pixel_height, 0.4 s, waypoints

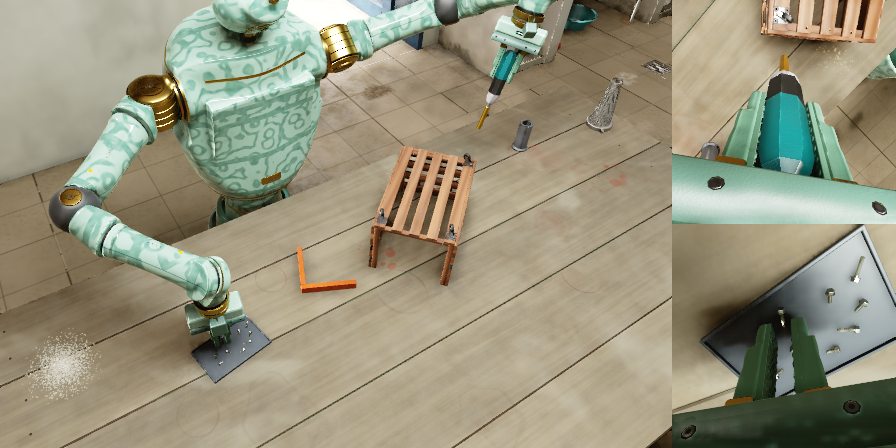R -240 1011 633, 0 100 0, 94 0 34, 13. L 400 675 1151, -22 97 -13, -89 -14 44, 29. Base. Camera 1038, 0 72 70, 100 -1 0

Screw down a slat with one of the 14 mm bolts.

R221338026501501499500 L479083382494495511471 B500499500
